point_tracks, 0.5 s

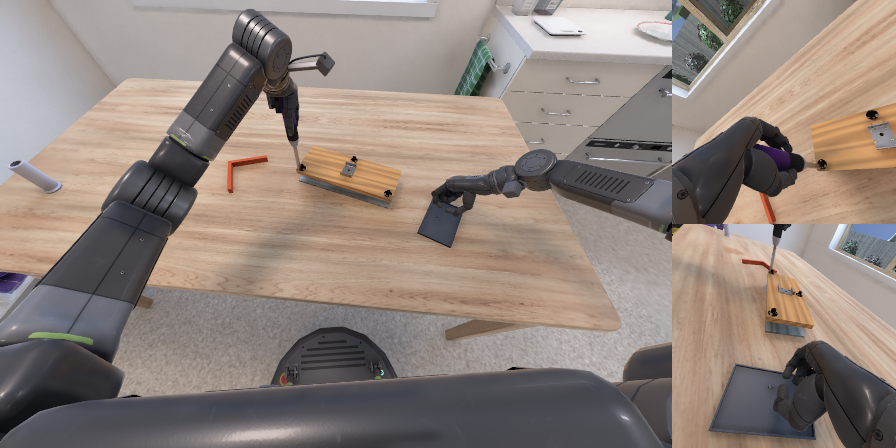R 305 -39 649, -24 68 69, -71 -61 36, 2, tips 18 35 106, 18 59 108, 6 44 74, -10 40 66, -21 39 60. L -115 -255 585, -6 60 80, 2 80 -60, 23, tips 15 -27 124, 24 -64 125, 6 -65 125, -10 -40 61, -22 -41 52. Base. Head -3 53. Camera 561, 0 -54 -84
0: (468.3, 174.8, 0.566)
1: (444.6, 211.8, 0.645)
2: (438.0, 207.4, 0.653)
3: (0.018, 0.035, 0.106)
4: (0.018, 0.059, 0.108)
5: (0.006, 0.044, 0.074)
6: (-0.010, 0.040, 0.066)
7: (-0.021, 0.039, 0.060)
10: (284.7, 71.9, 0.489)
11: (289.5, 129.0, 0.572)
12: (291.1, 120.0, 0.597)
13: (0.015, -0.027, 0.124)
14: (0.024, -0.064, 0.125)
15: (0.006, -0.065, 0.125)
16: (-0.010, -0.040, 0.061)
17: (-0.022, -0.041, 0.052)
base: (0.000, 0.000, 0.000)
head: (-0.059, 0.922)

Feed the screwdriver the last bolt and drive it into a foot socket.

0: (468.2, 174.8, 0.566)
1: (444.5, 211.8, 0.645)
2: (437.9, 207.4, 0.653)
7: (-0.021, 0.039, 0.059)
10: (264.6, 74.8, 0.488)
11: (280.3, 129.4, 0.577)
12: (281.7, 123.3, 0.593)
13: (0.017, -0.050, 0.117)
14: (0.022, -0.052, 0.121)
15: (0.006, -0.054, 0.120)
16: (-0.009, -0.041, 0.057)
17: (-0.021, -0.041, 0.051)
